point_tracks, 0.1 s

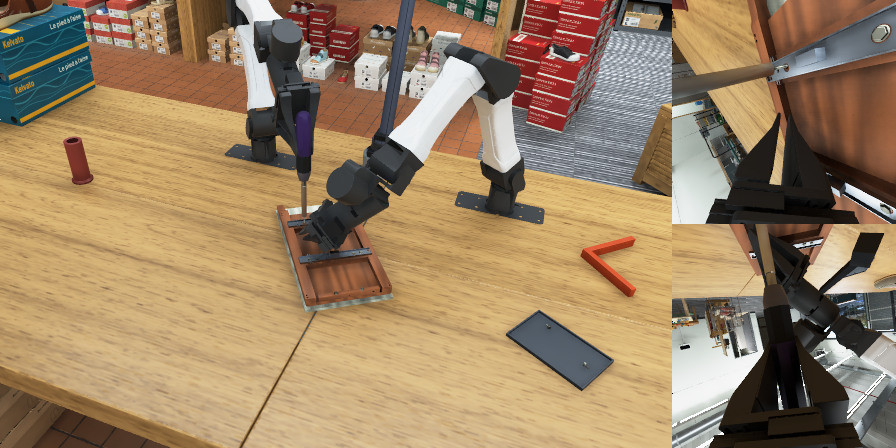R -63 -143 1086, 30 85 -43, 94 -18 29, 27. L -61 19 1130, -77 47 42, 59 78 20, 10. Camera 725, 3 -81 -59
0: (286.2, 101.5, 1.138)
1: (290.6, 150.6, 1.079)
2: (314.0, 147.2, 1.093)
10: (351.9, 203.5, 1.079)
11: (309.3, 238.4, 1.133)
12: (300.3, 226.7, 1.127)

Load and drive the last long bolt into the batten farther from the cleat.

0: (286.2, 102.9, 1.139)
1: (293.2, 151.5, 1.082)
2: (311.5, 148.7, 1.093)
